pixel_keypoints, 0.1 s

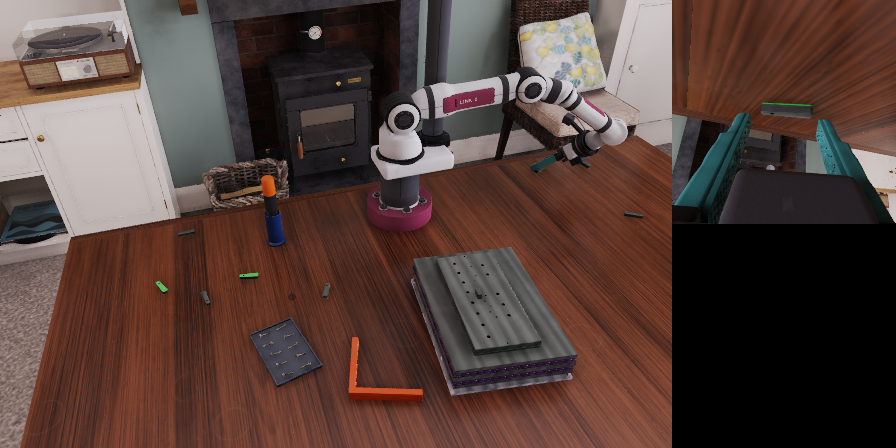R 599 -177 1582, -40 23 89, -80 39 -46, 56. Camera 1604, -5 -81 -59

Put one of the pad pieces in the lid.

R735389502711404502695418502
